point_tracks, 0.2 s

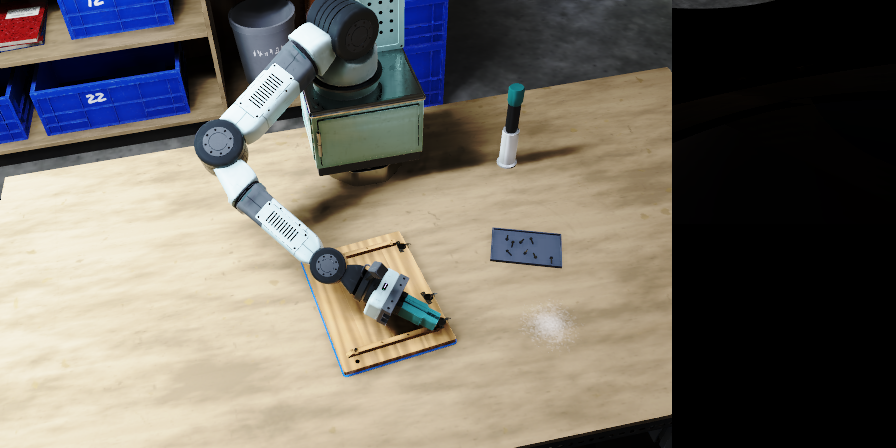R 184 184 1388, 88 45 -13, 43 -66 61, 6. Camera 1173, -6 -70 -71
0: (375.1, 289.6, 1.404)
1: (428.1, 323.6, 1.380)
2: (432.8, 313.6, 1.396)

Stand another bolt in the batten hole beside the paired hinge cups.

0: (375.1, 289.9, 1.405)
1: (428.6, 322.8, 1.383)
2: (432.3, 315.0, 1.395)
